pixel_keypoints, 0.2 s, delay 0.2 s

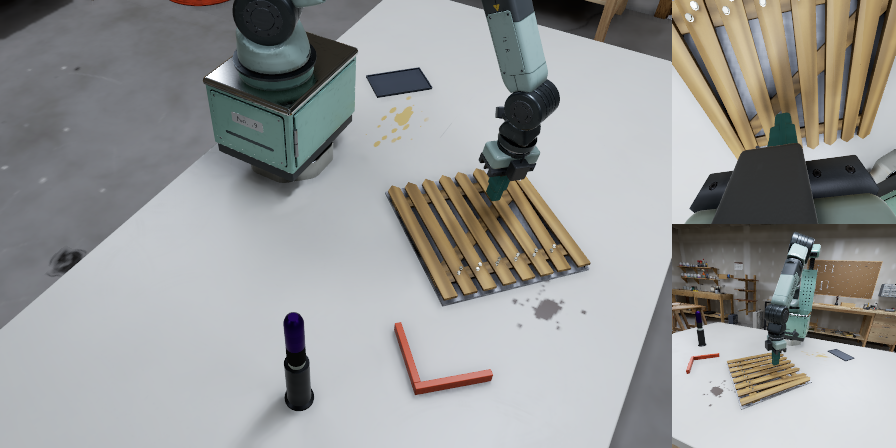R 315 -64 1292, -11 65 75, -95 15 -26, 0. Camera 958, 0 -69 -72

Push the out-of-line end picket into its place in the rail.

R686359553671421551660423549
